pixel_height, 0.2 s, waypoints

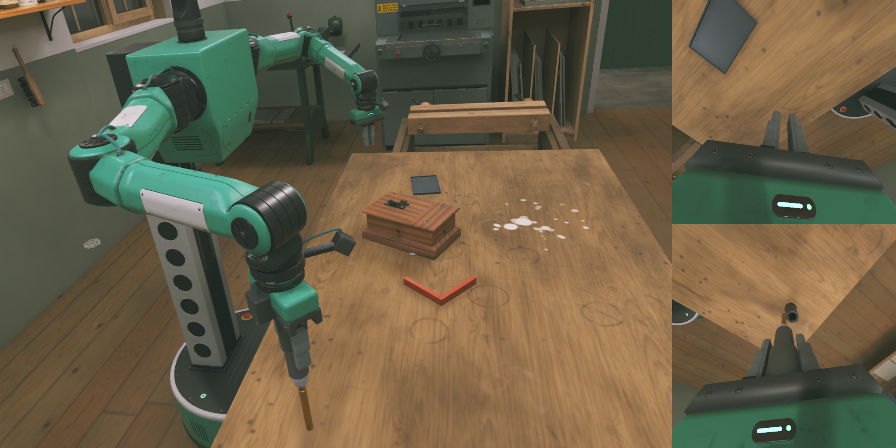R -106 484 540, 1 100 1, 54 0 -84, 35. L 54 619 1714, 0 100 0, -88 0 -47, 12. Base. Camera 801, -5 48 88, 100 10 0

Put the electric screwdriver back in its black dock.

R289366311500500500490 L368141182500500500500 B500500500
